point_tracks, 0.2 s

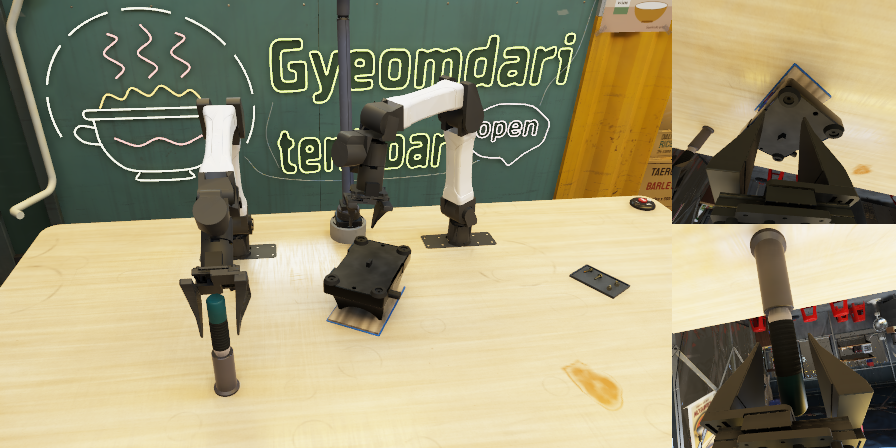R -205 187 939, 9 91 -41, 99 -5 10, 60. L 60 -3 1230, -10 96 28, 99 7 10, 48. Camera 761, 1 -87 -49
0: (219.1, 264.9, 0.988)
1: (195.9, 330.2, 0.934)
2: (242.0, 327.0, 0.943)
10: (366.9, 170.7, 1.196)
11: (375.2, 222.6, 1.233)
12: (346.4, 220.5, 1.226)

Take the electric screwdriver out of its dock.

0: (218.9, 267.7, 0.984)
1: (195.7, 333.5, 0.931)
2: (241.9, 330.2, 0.940)
10: (368.2, 167.9, 1.195)
11: (375.6, 220.3, 1.231)
12: (346.9, 217.6, 1.223)
